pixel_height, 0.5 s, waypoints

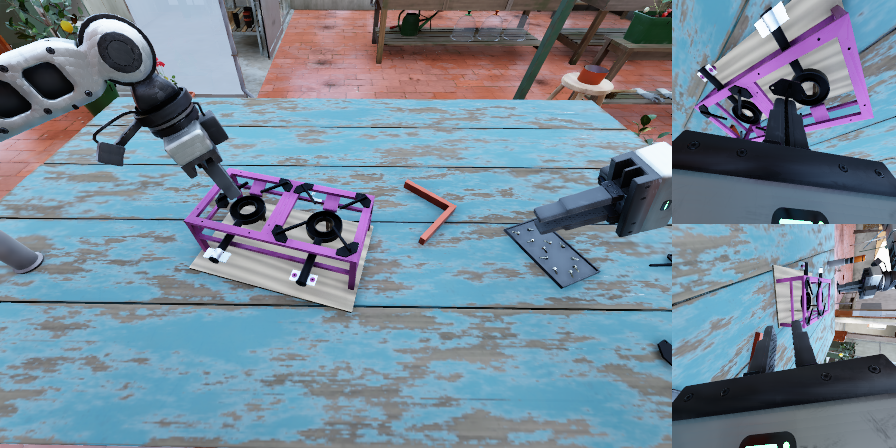R 287 278 243, -86 51 2, -51 -86 -1, 20. L -170 301 327, 29 96 1, -48 14 87, 2. Base. Head 0 50. Camera 460, 0 76 64, 100 0 0

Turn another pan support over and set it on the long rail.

R606266133445546463500 L205200127500501533498 B500500500
